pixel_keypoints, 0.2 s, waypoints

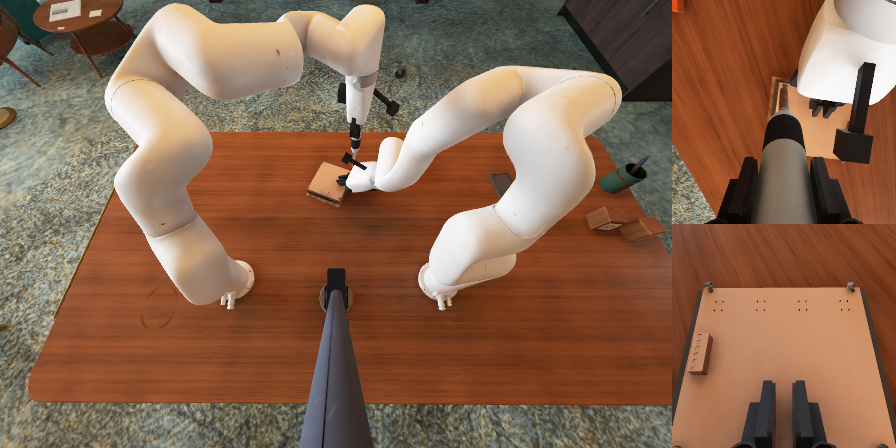R 30 -160 876, -71 -2 71, 40 -83 38, 10. L 62 -292 717, 1 42 91, -27 87 -41, 31. Camera 786, 0 -42 -91

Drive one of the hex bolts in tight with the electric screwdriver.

R533429503505441501510429505 L523298500519357509520350491
